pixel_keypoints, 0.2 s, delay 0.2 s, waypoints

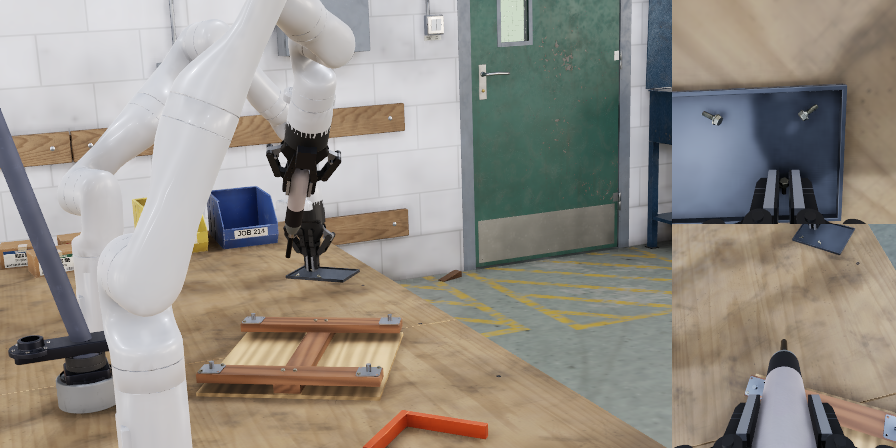R -66 -73 1709, -14 70 70, 99 9 11, 32. L -57 87 2255, 7 97 24, -89 -5 46, 6. Camera 584, -5 -98 -21

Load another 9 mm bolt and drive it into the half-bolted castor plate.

R474361499459436500471438498 L471480500468553501481555499
